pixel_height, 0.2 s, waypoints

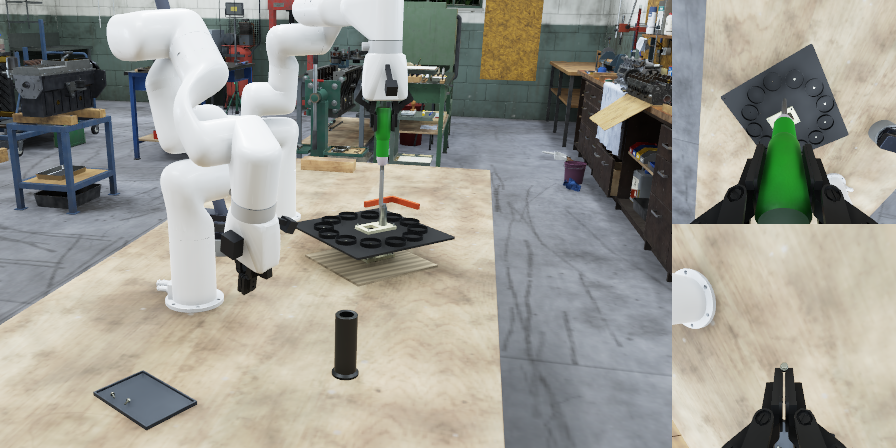R -152 452 1117, -12 95 30, 75 28 -59, 2. L 113 218 1531, 1 100 0, -100 1 -9, 34. Camera 596, 1 29 96, 100 -2 0

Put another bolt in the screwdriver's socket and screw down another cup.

R283264144527483487498 L382118379500500500466
